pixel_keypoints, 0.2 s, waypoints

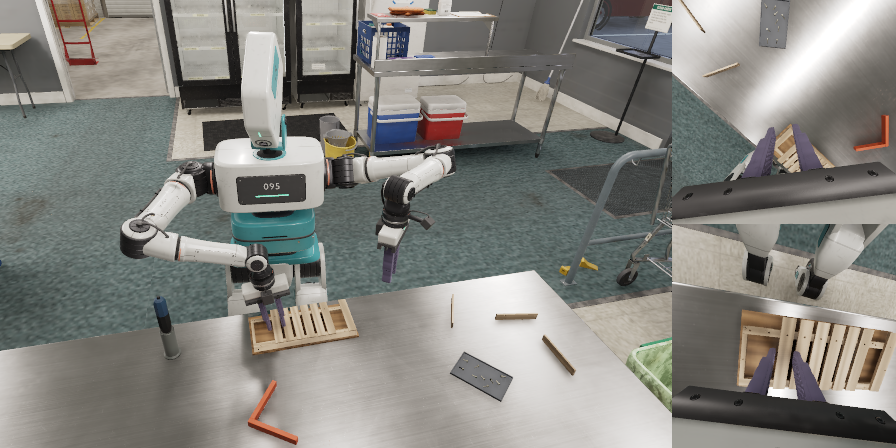R -182 302 1352, 13 81 57, 96 -24 13, 32. L 144 134 1208, -3 84 55, -39 50 -78, 32. Base. Camera 1035, 3 -83 -55

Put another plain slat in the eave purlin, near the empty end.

R431602498429649498449641499 L556518500 B500500500
